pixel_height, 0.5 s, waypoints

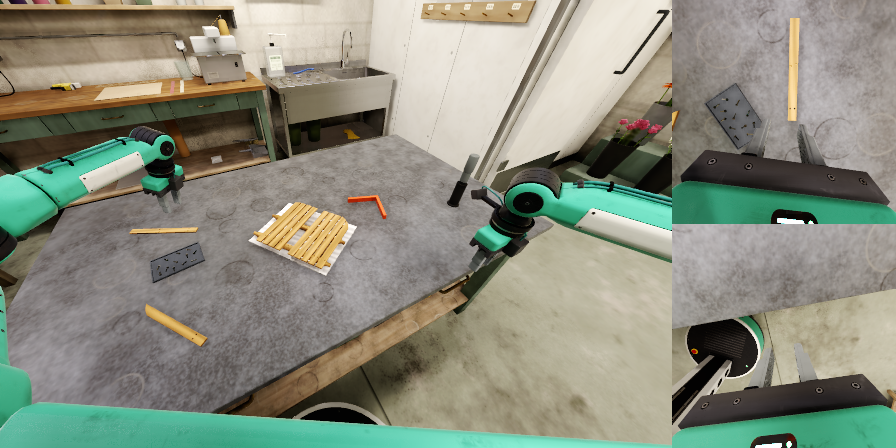R 351 445 330, 0 100 0, 89 0 45, 30. L -532 456 569, -24 97 -2, 12 5 99, 40. Base. Camera 598, 0 69 72, 100 0 0

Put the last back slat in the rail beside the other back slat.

R479262153500500500500 L149201141505481502500 B500500500
